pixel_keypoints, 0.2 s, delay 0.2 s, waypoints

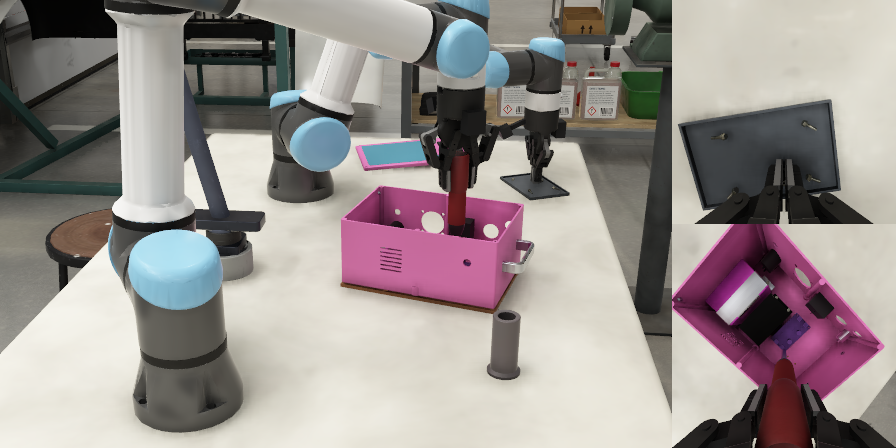R 198 -79 1443, 2 93 38, 93 -15 33, 37. L 453 -118 2007, 0 92 38, -12 -38 92, 2. Camera 690, -2 -92 -38

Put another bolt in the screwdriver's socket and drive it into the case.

R623317499607427501632422498 L702344500697419498700422501
